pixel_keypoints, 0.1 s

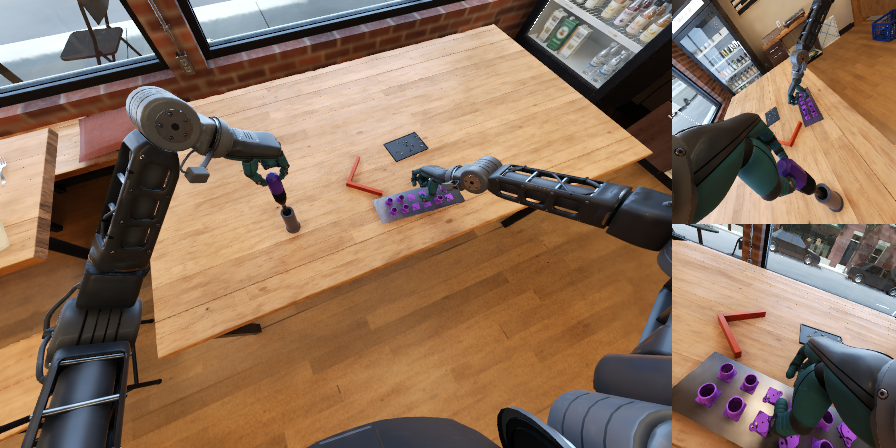R 272 -109 775, -23 51 83, -30 -85 44, 20, tips 17 23 107, 17 71 108, 7 44 74, -10 40 66. L -141 -103 515, 0 41 91, -87 45 -20, 15, tips 13 -26 124, 16 -66 125, 7 -45 63, -10 -43 56. Base. Head -15 66. Camera 703, 0 -41 -91

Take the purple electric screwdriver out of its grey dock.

R600413500583460497575442503t499500500i500500500m500500500r500500500 L413346416428418437437413432t507467487i506532486m500500500r499500500 B500500500 E500500
